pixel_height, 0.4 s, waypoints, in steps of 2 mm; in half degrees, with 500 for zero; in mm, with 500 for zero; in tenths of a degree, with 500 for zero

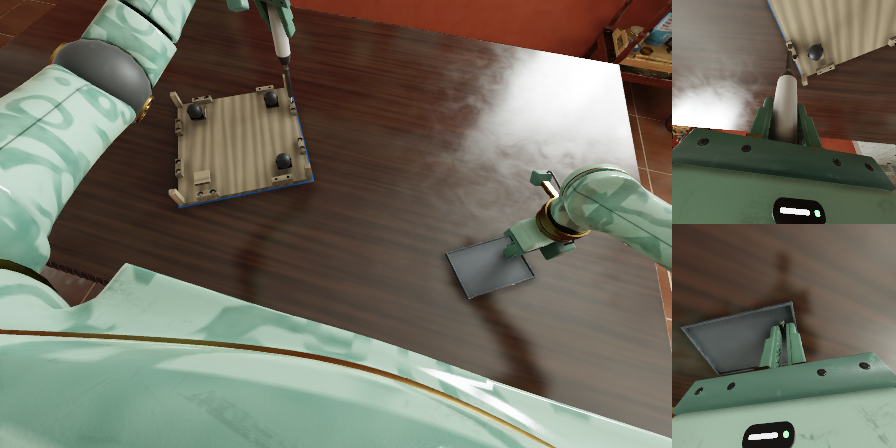R 357 546 206, 0 100 0, 96 0 29, 9. L -108 338 592, 14 95 28, -89 0 45, 30. Base. Camera 1321, 0 90 44, 100 0 0

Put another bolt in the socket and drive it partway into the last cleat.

R514250388500501500501 L279024492500500500470
